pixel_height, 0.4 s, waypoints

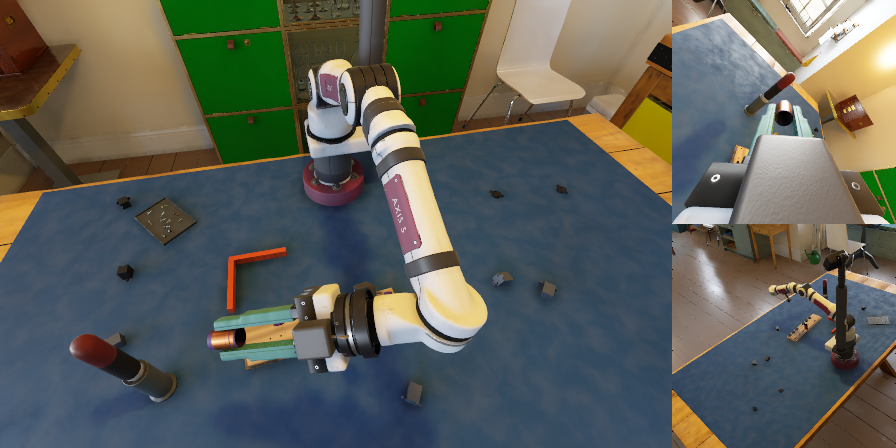R -135 360 131, -96 29 1, -19 -65 74, 24. Camera 614, -2 77 64, 100 3 0

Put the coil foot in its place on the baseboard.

R261320197487518453495
